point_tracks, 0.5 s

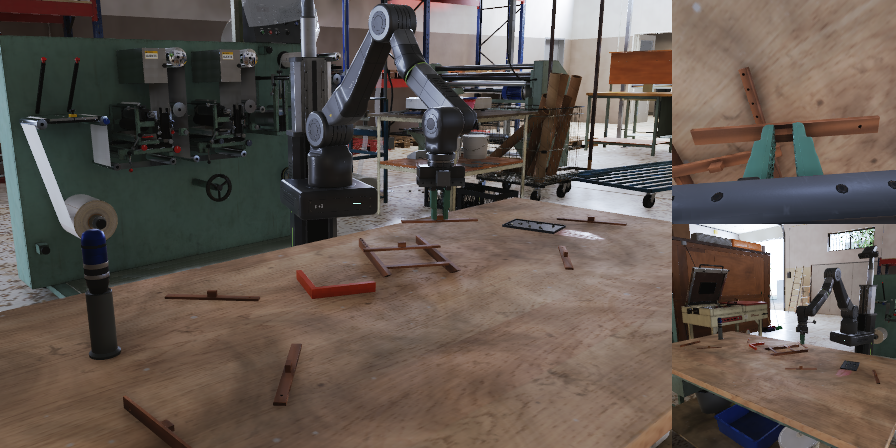R 256 -24 1545, 2 97 23, 100 -2 2, 17. Base. Camera 420, -1 -97 -23
0: (439.7, 165.0, 1.517)
1: (431.2, 213.4, 1.545)
2: (446.0, 213.1, 1.545)
base: (0.000, 0.000, 0.000)

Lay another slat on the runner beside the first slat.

0: (402.4, 170.2, 1.487)
1: (397.7, 219.6, 1.513)
2: (405.8, 219.3, 1.516)
